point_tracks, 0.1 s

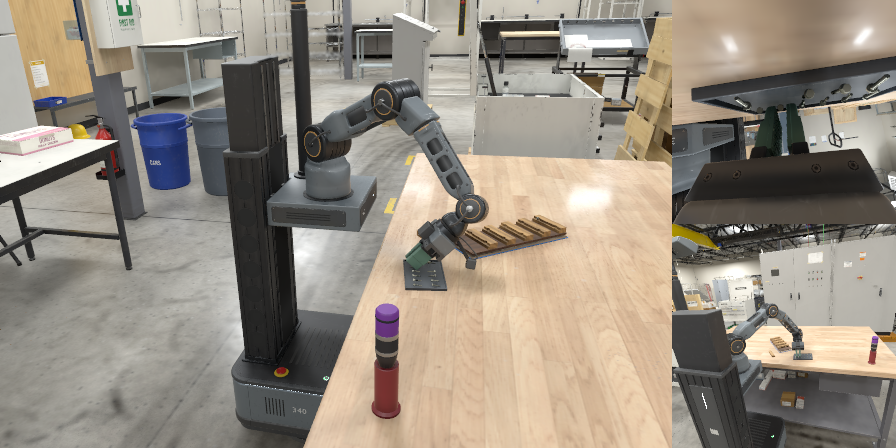R 193 89 1317, -69 66 30, -3 39 -92, 10. Base. Camera 616, -3 -92 -38
0: (449.7, 227.0, 1.281)
1: (412.6, 256.3, 1.331)
2: (413.9, 261.8, 1.303)
base: (0.000, 0.000, 0.000)

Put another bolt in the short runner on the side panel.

0: (449.7, 227.0, 1.281)
1: (412.8, 257.2, 1.326)
2: (413.6, 260.9, 1.308)
base: (0.000, 0.000, 0.001)
